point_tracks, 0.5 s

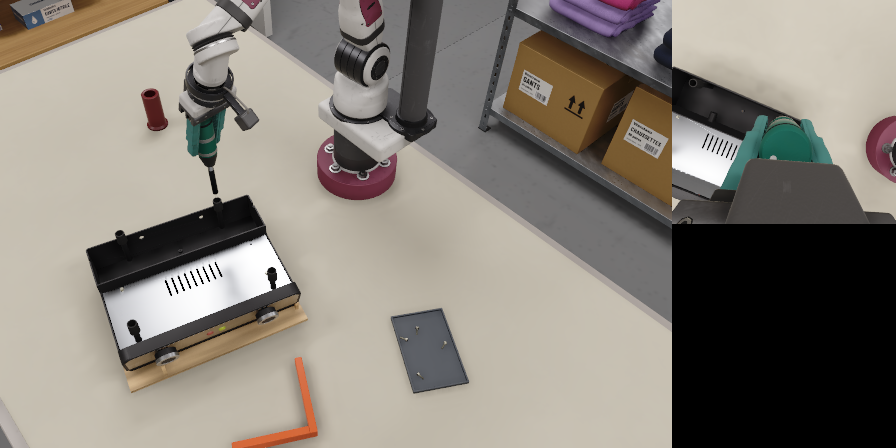R -223 -138 1069, -23 45 86, 71 -53 46, 35. Camera 970, 1 -65 -76
0: (207.0, 97.2, 0.966)
1: (189.8, 149.0, 1.057)
2: (216.0, 133.8, 1.082)

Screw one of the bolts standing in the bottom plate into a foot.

0: (209.3, 106.6, 0.979)
1: (200.5, 152.1, 1.078)
2: (209.9, 146.6, 1.087)
